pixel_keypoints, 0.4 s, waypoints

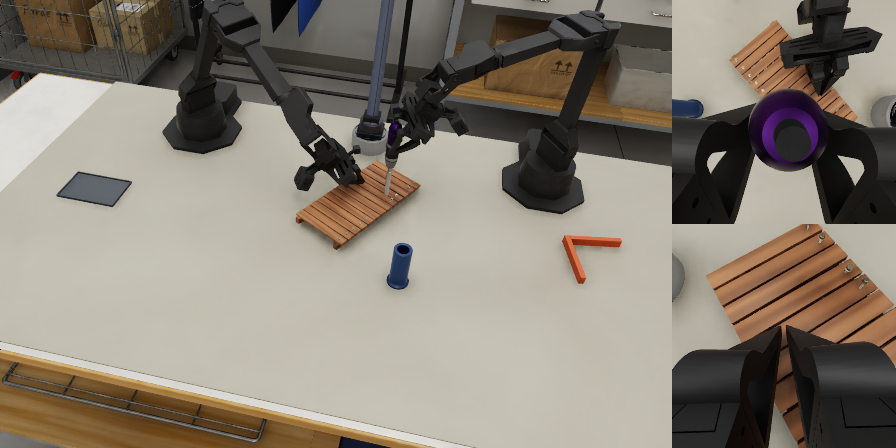R 60 -109 1359, 58 44 69, 31 66 -68, 4. L 124 -168 1195, -49 65 58, -6 -69 72, 29. Camera 887, 4 -73 -69

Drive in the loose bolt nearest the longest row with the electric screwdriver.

R495396500 L592321518560375514562392519
